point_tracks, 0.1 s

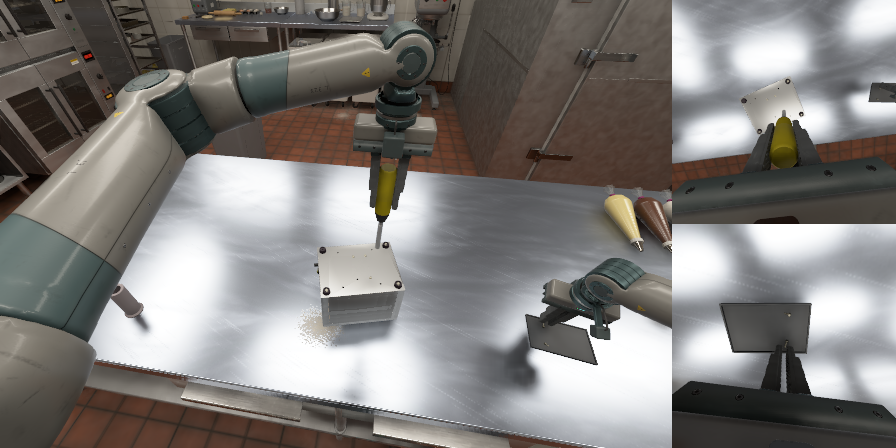R 564 252 768, 11 55 83, -89 -31 33, 8. L 96 -46 577, 0 72 69, 99 10 -11, 32. Camera 741, 0 -72 -69
0: (572.9, 303.2, 0.669)
1: (553.3, 320.1, 0.763)
2: (541.2, 315.7, 0.773)
10: (390.7, 145.3, 0.494)
11: (396.1, 201.0, 0.574)
12: (369.9, 198.6, 0.580)

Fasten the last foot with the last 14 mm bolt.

0: (571.0, 304.0, 0.671)
1: (552.2, 320.9, 0.765)
2: (539.8, 316.3, 0.775)
10: (390.8, 144.8, 0.494)
11: (393.8, 200.4, 0.574)
12: (372.3, 198.4, 0.579)
